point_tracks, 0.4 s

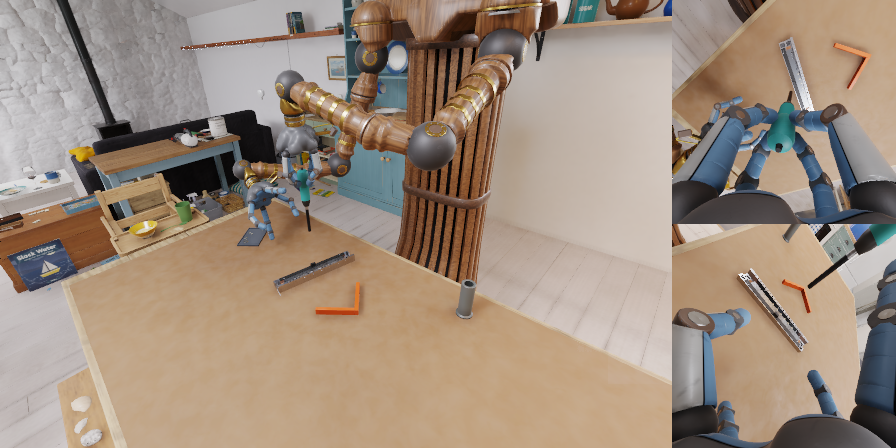R -217 -18 1255, 59 73 -35, -75 34 -56, 125, tips 0 -74 179, 146 0 158, 0 70 179, -145 0 158. L -105 -142 1048, 6 81 58, 83 28 -48, 29, tips 0 24 178, 25 0 180, 2 -25 179, -23 -1 175. Base. Camera 737, -7 -87 -49
0: (262.2, 196.3, 1.297)
1: (293.9, 212.1, 1.296)
2: (261.7, 224.8, 1.215)
3: (0.000, -0.074, 0.179)
4: (0.146, 0.000, 0.158)
5: (0.000, 0.070, 0.179)
6: (-0.145, 0.000, 0.158)
10: (297.2, 142.8, 0.978)
11: (308.2, 180.2, 1.036)
12: (296.2, 176.9, 1.060)
13: (0.000, 0.024, 0.178)
14: (0.025, 0.000, 0.180)
15: (0.002, -0.025, 0.179)
16: (-0.023, -0.001, 0.175)
base: (0.000, 0.000, 0.000)

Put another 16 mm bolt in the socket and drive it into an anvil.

0: (254.5, 192.0, 1.295)
1: (280.5, 214.8, 1.326)
2: (256.7, 220.5, 1.225)
3: (0.000, -0.064, 0.179)
5: (0.000, 0.060, 0.179)
6: (-0.146, 0.000, 0.158)
10: (278.8, 114.8, 0.952)
11: (289.2, 154.3, 1.014)
12: (281.0, 152.3, 1.030)
13: (0.002, -0.005, 0.159)
14: (-0.017, -0.001, 0.150)
15: (0.000, 0.019, 0.147)
16: (0.017, 0.001, 0.145)
